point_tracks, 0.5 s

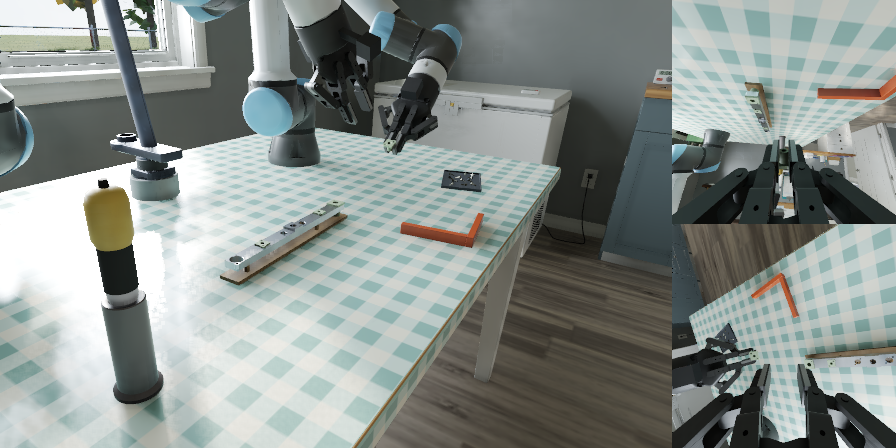R 31 -196 736, 39 69 61, -66 67 -34, 30. L 116 -163 891, -43 84 -34, 87 28 -41, 10. Camera 342, 3 -92 -39
0: (324.4, 32.5, 0.663)
1: (363.9, 93.8, 0.744)
2: (343.9, 111.6, 0.727)
10: (416.8, 95.3, 0.931)
11: (401.1, 142.0, 0.885)
12: (387.2, 138.8, 0.897)

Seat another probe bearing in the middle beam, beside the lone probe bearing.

0: (324.4, 32.6, 0.663)
1: (363.9, 93.8, 0.744)
2: (344.0, 111.6, 0.727)
10: (409.0, 87.1, 0.842)
11: (377.0, 133.4, 0.801)
12: (366.7, 131.6, 0.819)
